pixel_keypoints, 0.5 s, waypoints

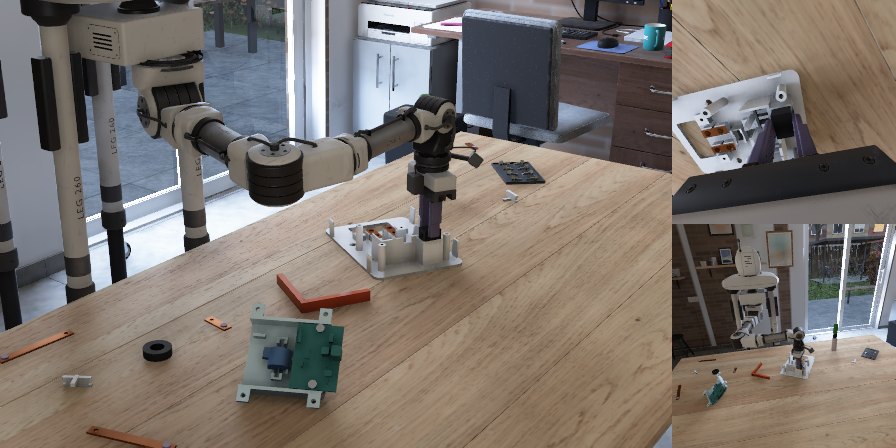R 180 7 1864, 0 93 37, 39 34 -86, 24. Base. Camera 779, 0 -93 -37

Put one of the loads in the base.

R594416500585496503599512496
